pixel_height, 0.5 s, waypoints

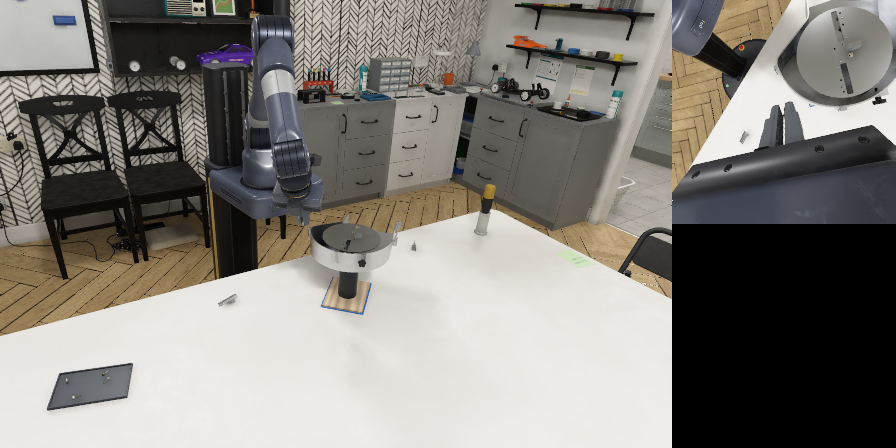R -54 510 993, 10 86 49, 98 0 -19, 6. Base. Camera 776, 2 46 89, 100 -5 0

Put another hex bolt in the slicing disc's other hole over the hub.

R303218266500500500494 B518597501
